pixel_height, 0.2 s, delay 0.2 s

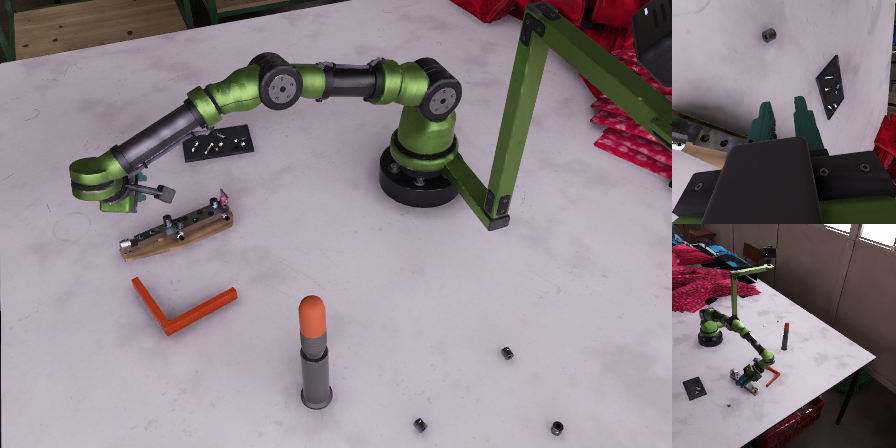R -369 770 880, -2 70 71, 4 -71 70, 24. Camera 858, -1 70 71, 100 1 0

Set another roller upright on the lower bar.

R128183082478544527500
